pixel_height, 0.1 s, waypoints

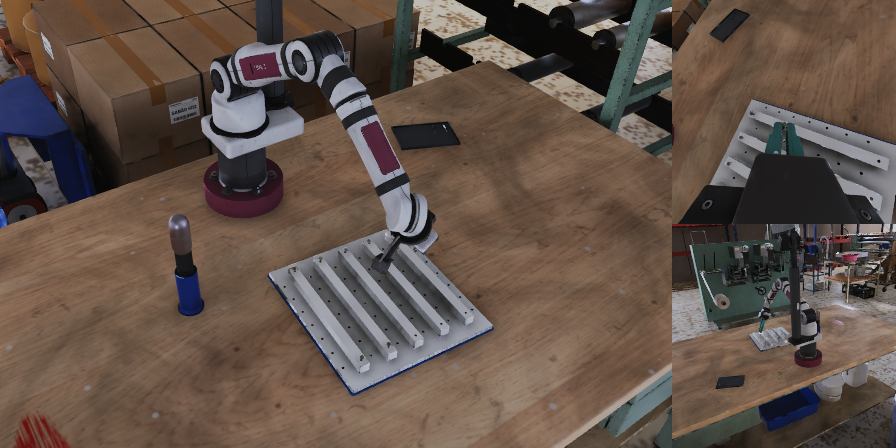R 178 876 972, 21 78 59, 72 29 -63, 6. Camera 968, 2 65 76, 100 -3 0

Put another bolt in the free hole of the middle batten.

R416274090499524474494
